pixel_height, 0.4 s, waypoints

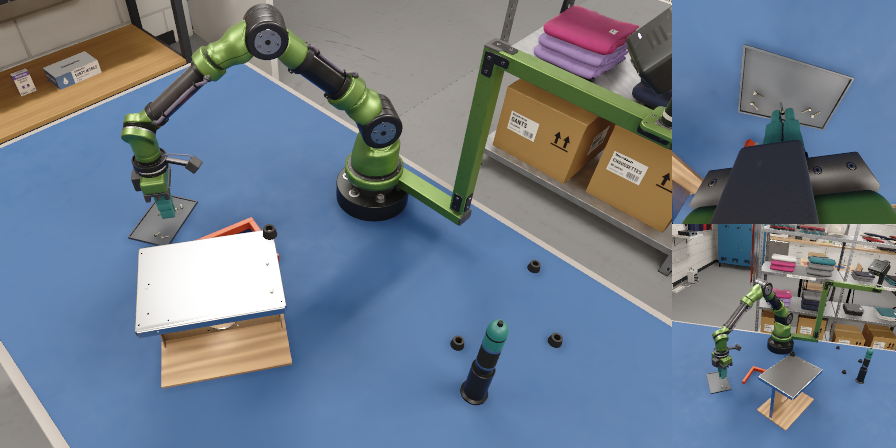R -365 869 867, 3 100 1, -17 0 99, 6. Camera 913, 0 72 69, 100 -1 0

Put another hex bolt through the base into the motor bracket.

R171204141500537465494
